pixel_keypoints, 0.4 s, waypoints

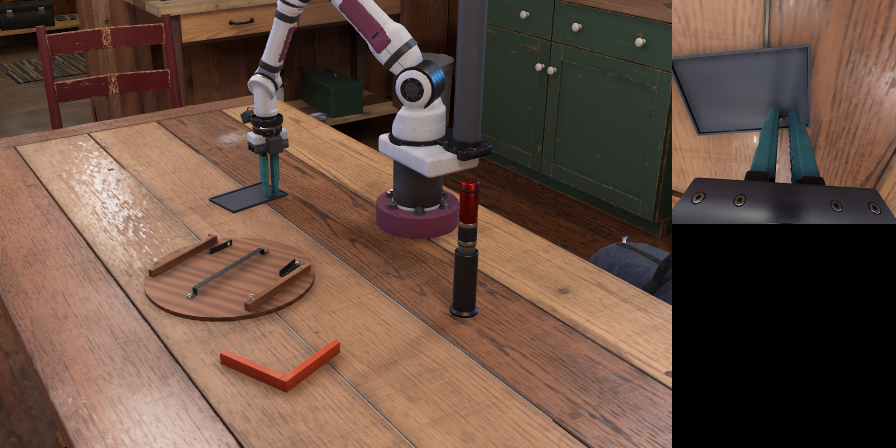R -145 -74 1940, 2 91 41, 86 -23 46, 11. Camera 1509, -2 -91 -41

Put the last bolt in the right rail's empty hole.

R431366497430444498437442496
